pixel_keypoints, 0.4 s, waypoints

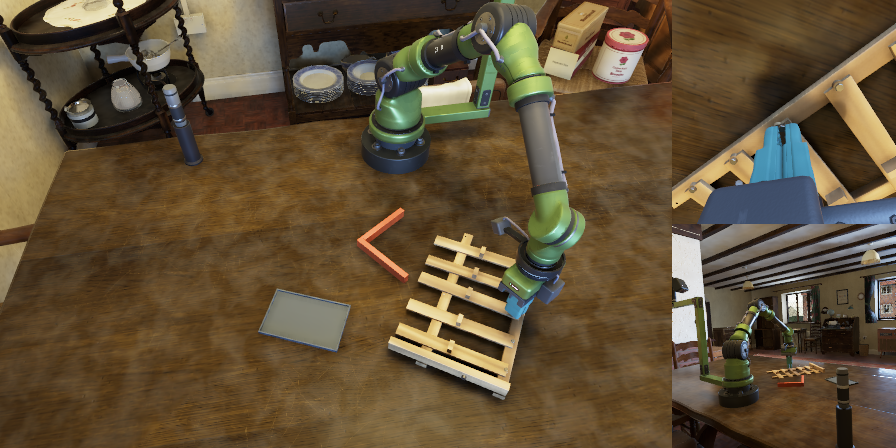R 320 147 814, 4 67 74, -80 47 -38, 5. Camera 1508, -4 -67 -74

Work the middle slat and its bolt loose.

R697562498682617498675627500
